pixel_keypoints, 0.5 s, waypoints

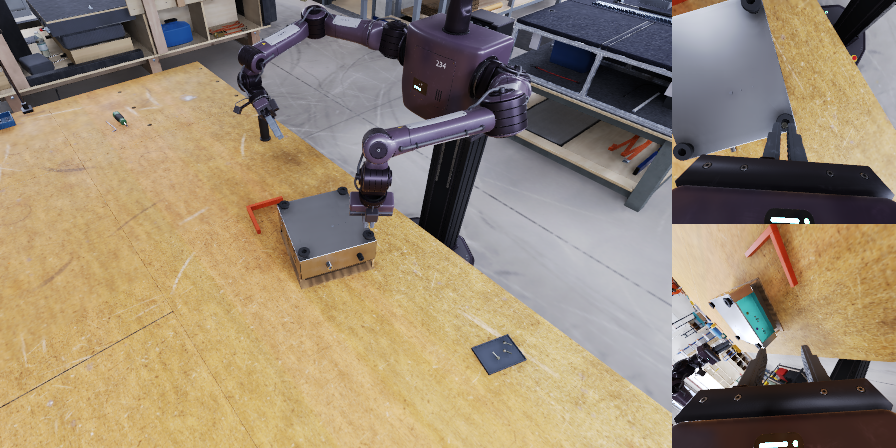R -200 -311 1436, 47 88 4, 3 -7 100, 48. L 90 -3 1148, -1 51 86, 100 1 0, 8. Base. Camera 1748, 0 -71 -70

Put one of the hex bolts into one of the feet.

R425319500440363499444367499 L535467510535500511528500511 B500500500
